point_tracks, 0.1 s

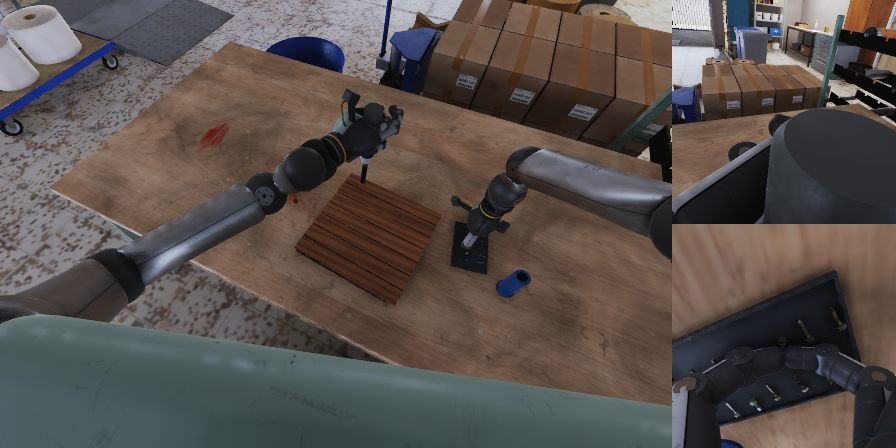R 383 44 867, 0 52 86, 58 -70 42, 0, tips 0 -8 129, 23 102 130, 0 7 130, -23 103 129. L 117 -229 603, 74 -58 34, 67 62 -41, 0, tips 0 -2 138, 23 31 54, 0 16 79, -23 34 49. Base. Camera 768, 0 -52 -86
0: (484.5, 215.9, 0.764)
1: (465.4, 240.6, 0.862)
2: (468.2, 235.6, 0.871)
3: (0.000, -0.008, 0.129)
4: (0.023, 0.102, 0.130)
5: (0.000, 0.007, 0.130)
6: (-0.023, 0.103, 0.129)
10: (349.8, 137.8, 0.562)
11: (396.7, 111.8, 0.599)
12: (389.3, 107.1, 0.607)
13: (0.000, -0.002, 0.138)
14: (0.023, 0.031, 0.054)
15: (0.000, 0.016, 0.079)
16: (-0.023, 0.034, 0.049)
base: (0.000, 0.000, 0.000)

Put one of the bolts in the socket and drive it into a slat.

0: (484.3, 216.2, 0.765)
1: (465.3, 240.9, 0.863)
2: (468.0, 235.9, 0.872)
3: (0.000, -0.006, 0.127)
4: (0.023, 0.099, 0.133)
5: (0.000, 0.002, 0.127)
6: (-0.023, 0.097, 0.134)
10: (349.9, 137.3, 0.560)
11: (396.8, 111.6, 0.598)
12: (389.4, 107.0, 0.606)
13: (0.000, -0.017, 0.130)
14: (0.023, -0.010, 0.020)
15: (0.000, -0.011, 0.018)
16: (-0.023, -0.013, 0.019)
